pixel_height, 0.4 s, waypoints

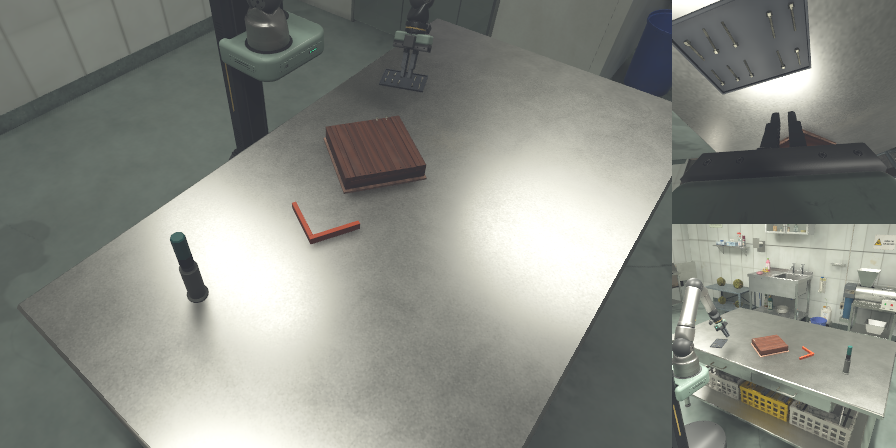R 227 861 1395, -15 87 -46, 89 -8 -45, 11. Base. Camera 933, 0 75 66, 100 0 0

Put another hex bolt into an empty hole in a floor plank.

R420061036454493532500 B500500500
